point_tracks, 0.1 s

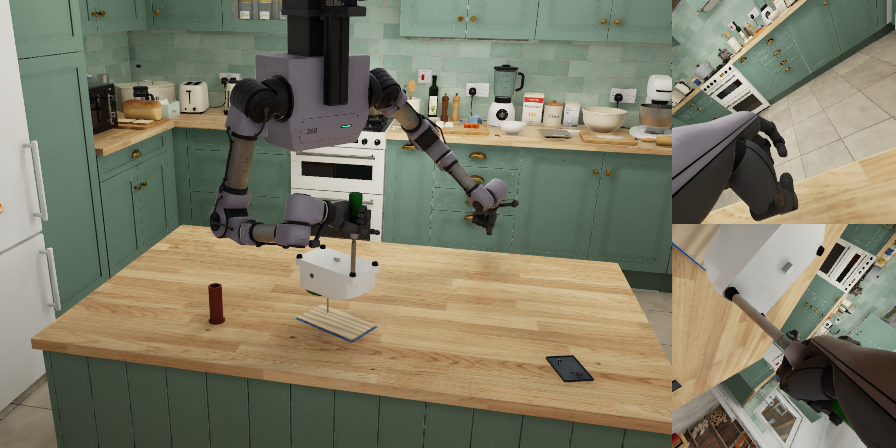R 108 11 1667, 98 18 -6, 6 0 100, 0, tips 33 78 94, 26 110 122, 5 36 68, -11 31 66, -25 27 67. L 569 36 2410, -2 94 33, 2 33 -94, 11, tips 16 -28 108, 22 -64 110, 5 -44 74, -11 -40 66, -27 -38 59. Base. Camera 901, 1 -94 -33
0: (331.2, 219.3, 1.674)
1: (376.3, 227.4, 1.657)
2: (376.3, 227.4, 1.677)
3: (0.033, 0.078, 0.094)
4: (0.026, 0.110, 0.122)
5: (0.005, 0.036, 0.068)
6: (-0.011, 0.031, 0.066)
7: (-0.025, 0.027, 0.067)
10: (488.8, 202.0, 2.371)
11: (486.7, 233.8, 2.395)
12: (484.8, 231.1, 2.424)
13: (0.016, -0.028, 0.108)
14: (0.022, -0.064, 0.110)
15: (0.005, -0.044, 0.074)
16: (-0.011, -0.040, 0.066)
17: (-0.027, -0.038, 0.059)
base: (0.000, 0.000, 0.000)

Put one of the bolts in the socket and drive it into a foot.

0: (331.1, 219.0, 1.674)
1: (376.3, 227.5, 1.657)
2: (376.3, 227.4, 1.677)
4: (0.026, 0.110, 0.121)
5: (0.005, 0.043, 0.058)
6: (-0.012, 0.040, 0.049)
7: (-0.027, 0.038, 0.046)
10: (488.8, 202.0, 2.370)
11: (486.7, 233.8, 2.395)
12: (484.8, 231.0, 2.424)
13: (0.016, -0.027, 0.108)
14: (0.023, -0.064, 0.109)
17: (-0.027, -0.038, 0.060)
